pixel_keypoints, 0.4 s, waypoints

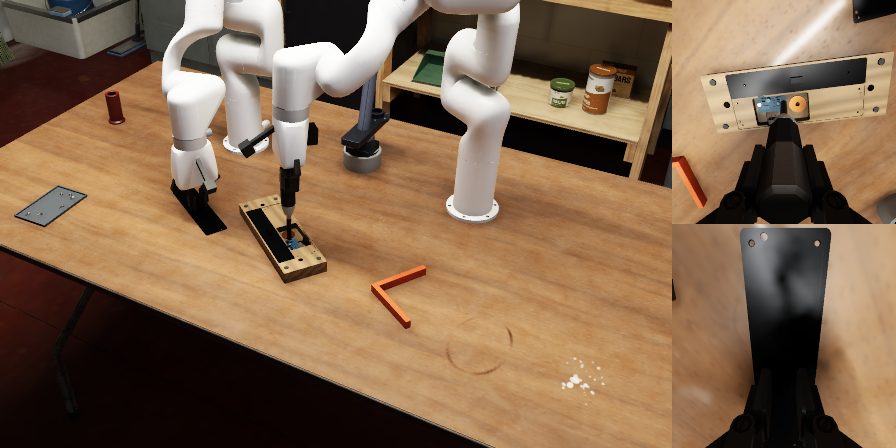R -332 -63 1823, 1 81 58, -85 31 -42, 20. L -99 -100 1623, -5 82 57, -31 -56 77, 30. Camera 1049, 0 -81 -58

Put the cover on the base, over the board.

R356397502365460499358464504 L455360503453430496456437510
